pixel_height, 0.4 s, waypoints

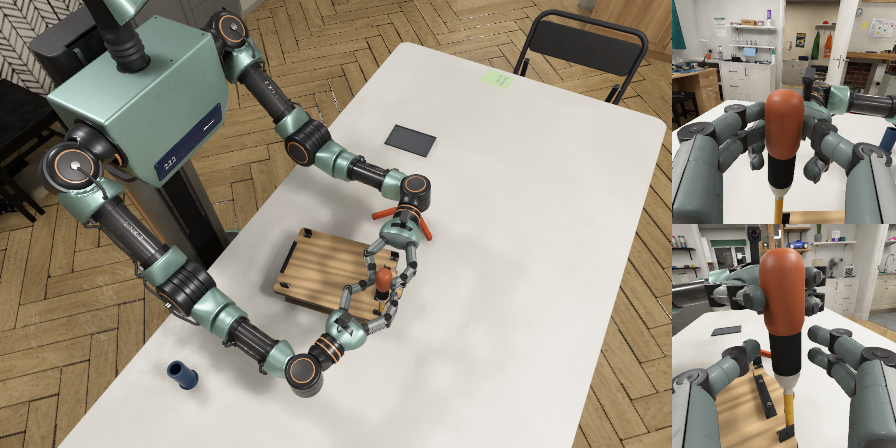R 49 875 408, 66 1 75, 75 0 -66, 43, tips 0 -31 146, 12 29 147, -12 30 147. L 57 829 417, -37 -1 -93, -93 0 37, 27, tips 0 22 145, 12 -22 146, -12 -22 145. Base. Camera 1088, -4 83 56, 100 5 0

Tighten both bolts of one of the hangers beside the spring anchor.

R379292209500500500489t500505500i500495500m500494500 L383278255500500500485t500470486i500527488m500526489 B500500500
